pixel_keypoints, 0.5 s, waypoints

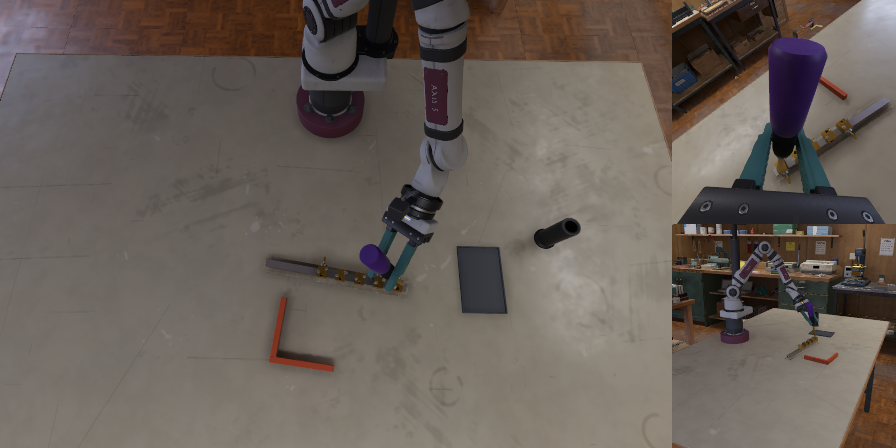R 84 97 638, -34 86 39, -70 -51 51, 29. Camera 781, 1 -30 -95

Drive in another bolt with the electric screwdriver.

R597502474562590477552579447
